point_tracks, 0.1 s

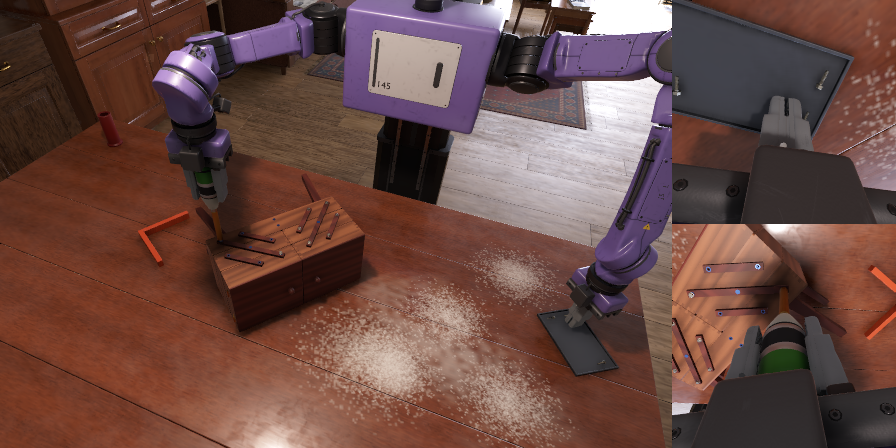R -233 -60 776, -4 73 69, -99 -11 6, 37. L 516 206 906, -5 73 68, -30 -66 69, 2. Base. Camera 785, 3 -72 -69
0: (196.3, 133.9, 0.694)
1: (223.7, 192.1, 0.775)
2: (193.8, 189.0, 0.778)
10: (600.9, 283.4, 0.825)
11: (570.6, 314.5, 0.914)
12: (577.6, 322.8, 0.899)
base: (0.000, 0.000, 0.000)

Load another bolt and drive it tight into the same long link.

0: (196.8, 136.0, 0.697)
1: (221.5, 193.5, 0.777)
2: (196.8, 190.9, 0.780)
10: (603.7, 280.8, 0.817)
11: (573.1, 312.6, 0.906)
12: (579.6, 320.2, 0.892)
